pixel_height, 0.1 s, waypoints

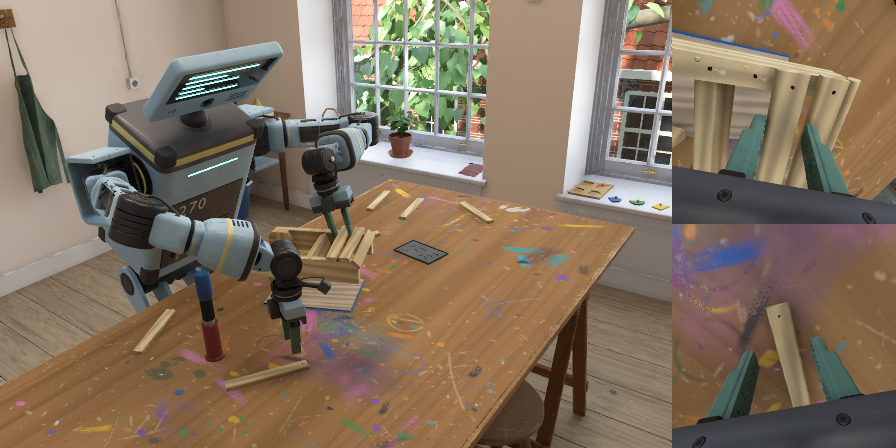R -144 786 1138, 0 100 0, 36 0 -93, 50. L -21 687 1509, 25 97 -7, 94 -25 -25, 35. Base. Camera 868, -2 40 92, 100 6 0

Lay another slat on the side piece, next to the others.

R291340082501500499500 L342230182 B500500500
